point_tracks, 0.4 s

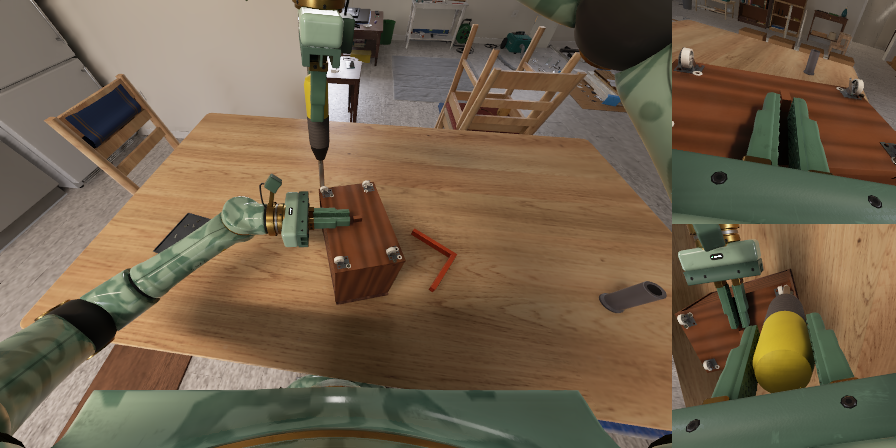R -33 -193 366, -10 60 80, -13 -80 58, 37. L 16 -13 466, 100 -2 5, 5 81 -59, 9. Base. Head 0 54. Camera 562, 0 -59 -81
0: (317.5, 4.0, 0.271)
1: (316.6, 114.0, 0.350)
2: (313.7, 96.7, 0.383)
10: (284.6, 217.8, 0.459)
11: (343.4, 222.4, 0.457)
12: (342.4, 211.4, 0.474)
base: (0.000, 0.000, 0.000)
head: (0.000, 0.941)

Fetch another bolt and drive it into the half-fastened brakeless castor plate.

0: (318.2, 6.6, 0.273)
1: (316.1, 109.4, 0.362)
2: (315.1, 103.3, 0.374)
10: (284.5, 217.9, 0.459)
11: (343.3, 222.6, 0.457)
12: (342.3, 211.4, 0.475)
head: (0.000, 0.939)
